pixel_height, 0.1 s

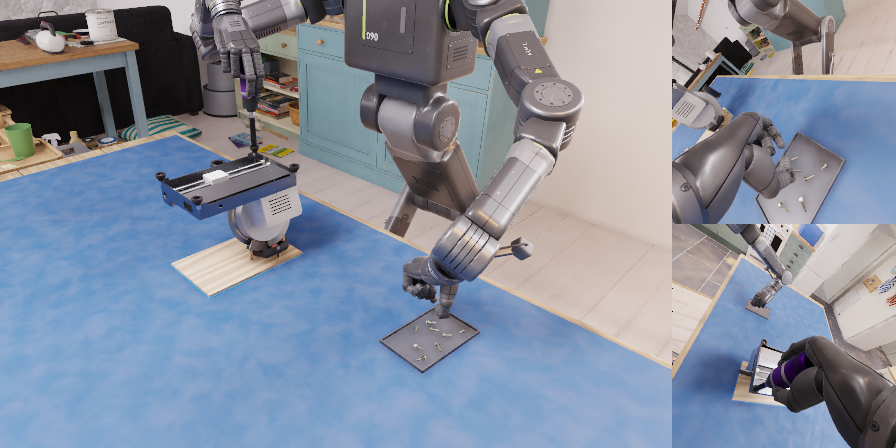R -172 293 1084, 3 100 0, 43 -1 -91, 28, tips 15 28 124, 23 71 125, 5 70 125, -10 43 56, -22 42 51. L 171 585 752, 0 100 3, 21 3 -98, 4, tips 18 -33 106, 18 -61 108, 6 -43 74, -10 -40 66, -21 -39 60. Base. Camera 621, 0 49 87, 100 0 0

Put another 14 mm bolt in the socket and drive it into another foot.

R249086330500500500485t502530488i499485496m501486495r500500500l500500500 L433307036500500500499t500500500i500500500m500500500r500500499l500500500 B500500500
